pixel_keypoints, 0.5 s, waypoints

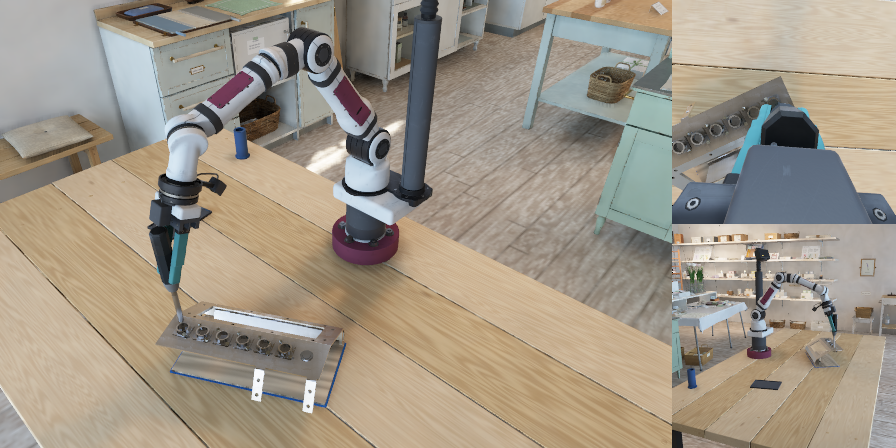R -292 83 928, -23 91 35, -72 -40 57, 28. Camera 850, 0 -81 -59

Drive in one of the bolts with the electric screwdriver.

R339464486334564494328556477
